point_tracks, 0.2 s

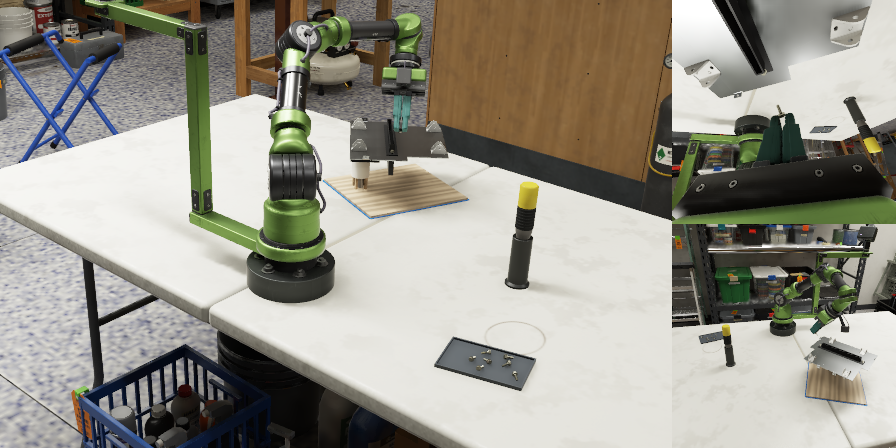R 141 -215 1979, -8 99 -15, 99 7 -9, 6. Camera 1618, 3 -90 -43
0: (403.8, 71.1, 1.997)
1: (393.7, 123.8, 1.980)
2: (405.9, 124.5, 1.978)

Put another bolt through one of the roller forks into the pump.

0: (396.7, 71.5, 2.040)
1: (389.3, 123.0, 2.021)
2: (398.3, 123.5, 2.020)
